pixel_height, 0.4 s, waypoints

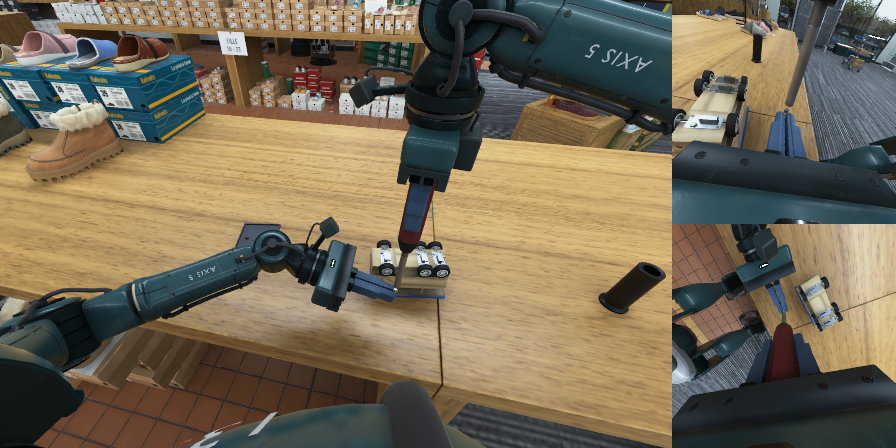R 101 232 279, 0 100 0, 35 0 94, 29. L 89 412 282, 94 26 -21, -22 0 -98, 2. Base. Head 13 42. Camera 507, 0 67 74, 100 0 0

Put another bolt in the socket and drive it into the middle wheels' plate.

R414211275500500500471 L388292094500500500498 B500500500 E500500
